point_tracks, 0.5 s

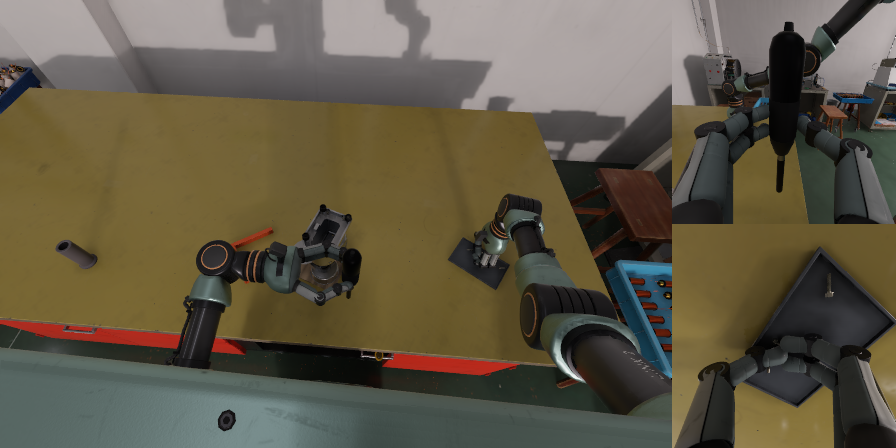R 419 95 886, -1 53 85, -1 84 -53, 0, tips 0 -5 128, 12 5 130, -12 5 130. L 18 93 549, 100 8 -5, -10 84 -53, 26, tips 0 21 145, 12 -22 146, -12 -22 146. Base. Camera 799, 0 -54 -84
0: (494.8, 234.8, 0.785)
1: (475.5, 252.0, 0.892)
2: (477.1, 258.1, 0.881)
3: (0.000, -0.005, 0.128)
4: (0.012, 0.005, 0.130)
5: (-0.012, 0.005, 0.130)
10: (280.4, 267.6, 0.555)
11: (343.9, 285.4, 0.537)
12: (345.9, 262.0, 0.562)
13: (0.000, 0.021, 0.145)
14: (0.012, -0.022, 0.146)
15: (-0.012, -0.022, 0.146)
base: (0.000, 0.000, 0.000)

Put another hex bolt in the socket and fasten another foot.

0: (496.6, 233.0, 0.776)
1: (476.8, 250.6, 0.883)
2: (478.5, 256.8, 0.872)
3: (0.000, -0.005, 0.127)
4: (0.012, 0.004, 0.129)
5: (-0.012, 0.004, 0.129)
10: (280.6, 267.3, 0.555)
11: (344.4, 281.3, 0.541)
12: (345.8, 265.4, 0.557)
13: (0.000, -0.001, 0.136)
14: (0.012, -0.003, 0.139)
15: (-0.012, -0.006, 0.140)
